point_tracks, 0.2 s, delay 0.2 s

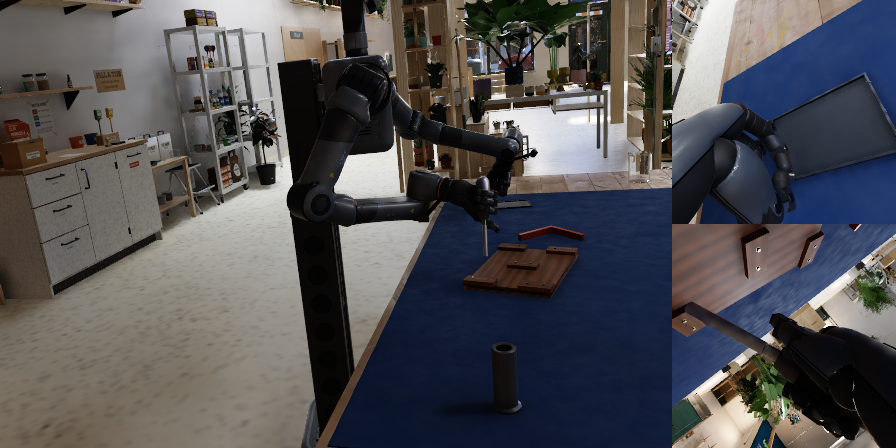R 393 -39 1476, 40 18 -90, 89 16 42, 0, tips 68 94 79, 23 31 74, 6 27 63, -12 25 61. L 600 -98 2198, 1 100 5, 20 5 -98, 0, tips 17 -40 107, 24 -52 109, 6 -44 68, -13 -41 61. Base. Camera 576, -11 -96 -25
0: (466.9, 200.1, 1.584)
1: (492.9, 206.5, 1.471)
2: (499.3, 207.9, 1.480)
3: (0.068, 0.094, 0.079)
4: (0.023, 0.031, 0.074)
5: (0.006, 0.027, 0.063)
6: (-0.012, 0.025, 0.061)
10: (500.4, 163.0, 2.192)
11: (501.5, 196.1, 2.188)
12: (498.9, 196.1, 2.208)
13: (0.017, -0.040, 0.107)
14: (0.024, -0.052, 0.109)
15: (0.006, -0.044, 0.068)
16: (-0.013, -0.041, 0.061)
base: (0.000, 0.000, 0.000)

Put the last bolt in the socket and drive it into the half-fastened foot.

0: (492.5, 180.3, 1.580)
1: (527.6, 188.0, 1.478)
2: (532.6, 189.0, 1.490)
3: (0.067, 0.095, 0.079)
4: (0.023, 0.031, 0.068)
5: (0.006, 0.031, 0.060)
6: (-0.012, 0.028, 0.055)
10: (505.6, 160.0, 2.174)
11: (502.6, 192.3, 2.153)
12: (501.2, 193.2, 2.173)
13: (0.018, -0.043, 0.106)
14: (0.024, -0.048, 0.106)
